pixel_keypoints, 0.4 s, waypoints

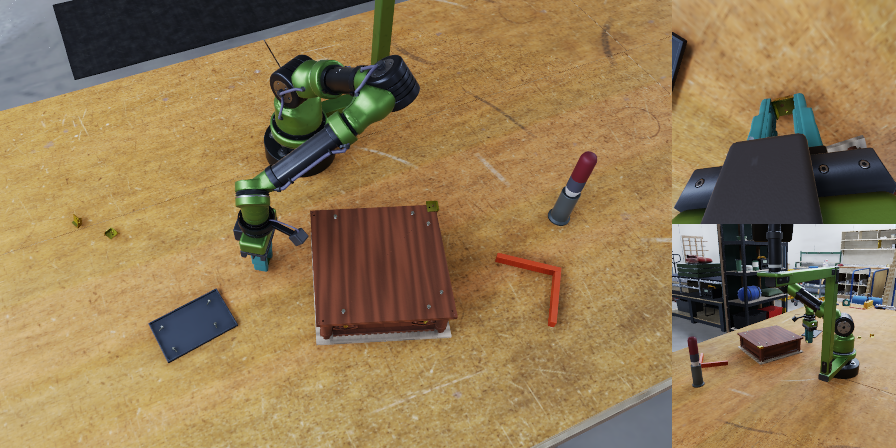R -151 73 1263, -1 58 82, 20 -80 57, 23. Camera 1097, 1 -58 -81

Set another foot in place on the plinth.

R453536383457596397458581388
